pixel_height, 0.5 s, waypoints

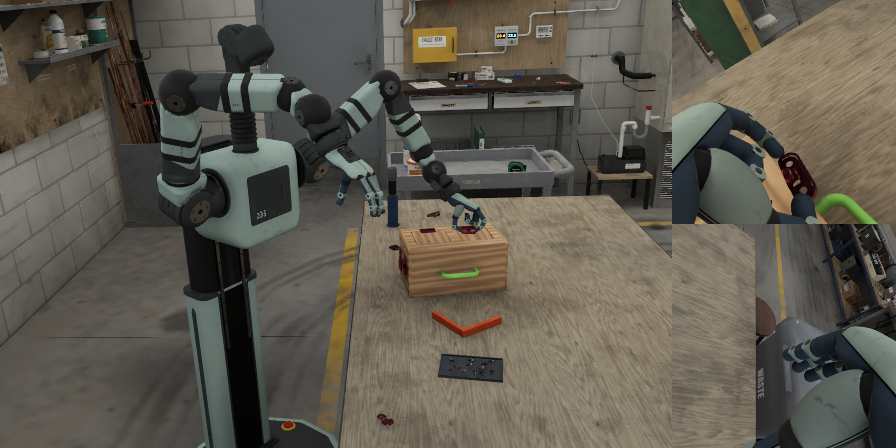R 26 419 1244, 0 100 0, 76 0 -64, 81, tips 13 -10 103, 18 89 104, 3 89 105, -11 90 102. L 343 698 1784, -6 90 -43, -99 0 14, 22, tips 13 -15 91, 14 -62 92, 5 -38 53, -9 -36 47. Base. Camera 892, -2 34 94, 100 5 0

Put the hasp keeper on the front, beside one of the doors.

R359204473500500500500t500500500 L476230178500476499485t500494498i501507498m500500500r500500500 B500500500
